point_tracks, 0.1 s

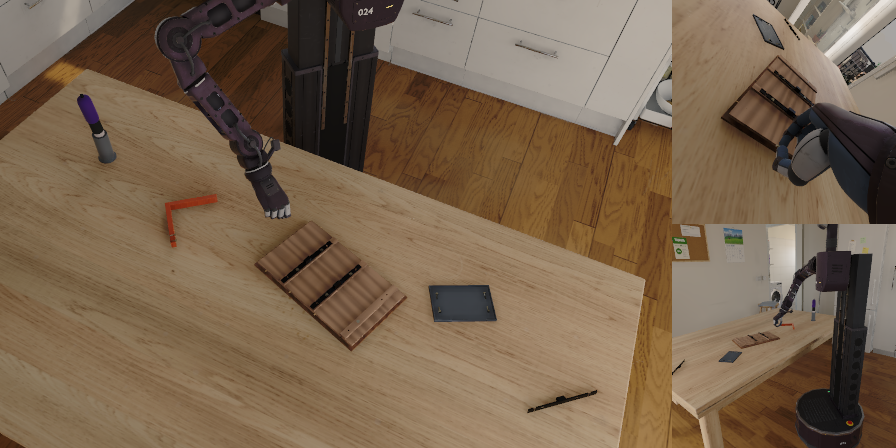R -142 -22 1454, -5 61 79, 65 62 -44, 0, tips 15 34 90, 16 44 92, 5 38 53, -9 36 47, -19 35 43. Base. Camera 1208, 6 -62 -79
0: (275.8, 181.0, 1.359)
1: (274.6, 211.3, 1.458)
2: (279.5, 216.3, 1.449)
3: (0.015, 0.034, 0.090)
4: (0.016, 0.044, 0.092)
5: (0.005, 0.038, 0.053)
6: (-0.009, 0.036, 0.047)
7: (-0.019, 0.035, 0.043)
base: (0.000, 0.000, 0.000)

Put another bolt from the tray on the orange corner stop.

0: (276.0, 181.0, 1.359)
1: (274.7, 211.3, 1.458)
2: (279.7, 216.4, 1.449)
3: (0.016, 0.039, 0.088)
4: (0.017, 0.040, 0.088)
7: (-0.018, 0.035, 0.043)
base: (-0.013, -0.011, 0.000)
